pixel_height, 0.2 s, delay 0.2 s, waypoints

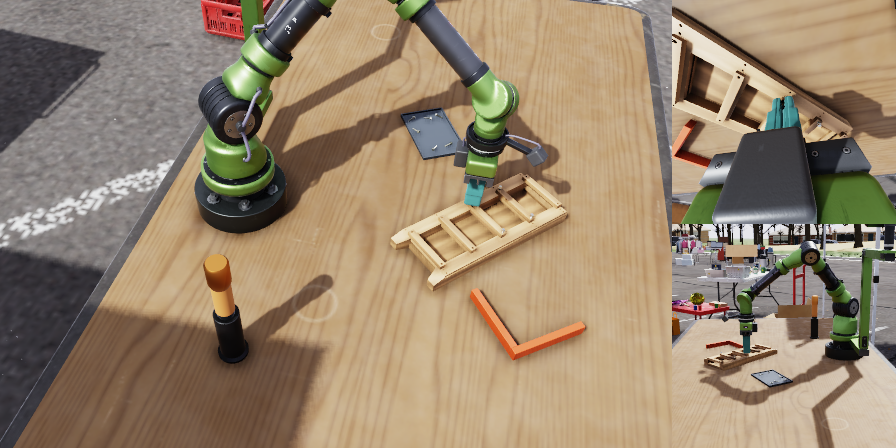R 260 837 828, 1 100 0, 24 -1 97, 5. Camera 888, 1 74 67, 100 -1 0

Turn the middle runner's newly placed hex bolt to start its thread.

R472196049500520501517
